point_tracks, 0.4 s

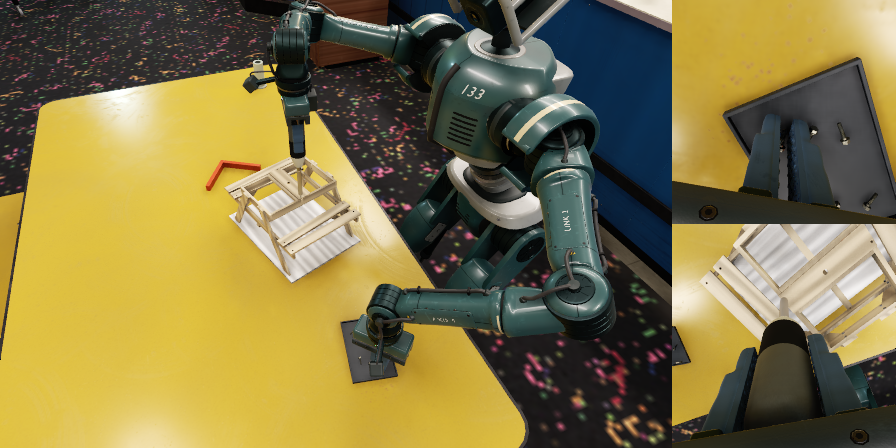R -85 -180 977, -1 71 70, -19 -69 70, 36. L 91 293 941, 0 71 70, -89 -32 32, 8. Base. Camera 885, 0 -71 -70
0: (292.7, 89.4, 0.892)
1: (297.7, 147.5, 0.957)
2: (294.3, 133.2, 0.996)
10: (382.7, 331.5, 0.857)
11: (372.5, 359.8, 0.946)
12: (384.7, 365.3, 0.937)
base: (0.000, 0.000, 0.000)

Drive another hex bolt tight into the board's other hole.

0: (293.1, 89.4, 0.893)
1: (297.0, 142.8, 0.970)
2: (295.8, 137.6, 0.984)
10: (382.8, 331.7, 0.858)
11: (374.2, 360.8, 0.945)
12: (383.0, 364.8, 0.939)
